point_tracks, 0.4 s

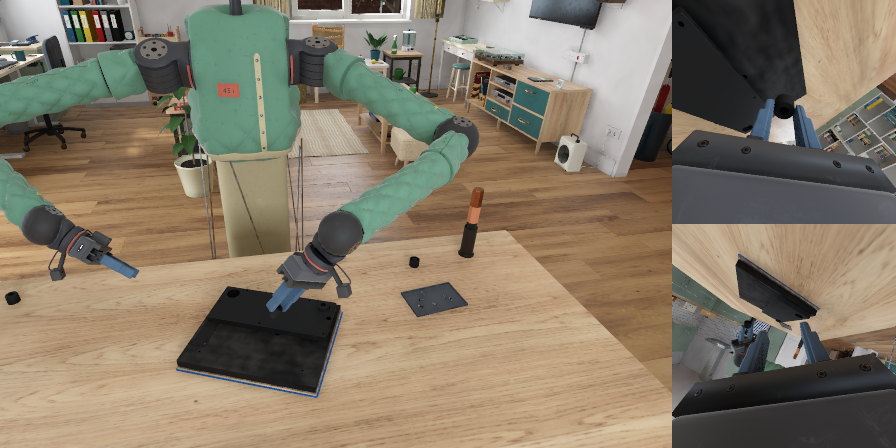R -479 113 1006, 83 52 19, -27 9 96, 44. L -120 170 908, -62 73 30, -57 -15 -81, 28. Base. Camera 758, 1 -86 -51
0: (81.1, 244.9, 0.983)
1: (127.0, 271.5, 0.975)
2: (132.1, 271.0, 1.037)
10: (312.2, 263.6, 0.872)
11: (270.0, 303.5, 0.889)
12: (285.4, 303.5, 0.927)
base: (0.000, 0.000, 0.000)

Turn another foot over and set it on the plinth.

0: (54.8, 238.7, 0.998)
1: (92.6, 276.7, 0.997)
2: (99.9, 271.0, 1.059)
10: (306.5, 274.6, 0.838)
11: (283.9, 321.6, 0.881)
12: (291.4, 319.4, 0.895)
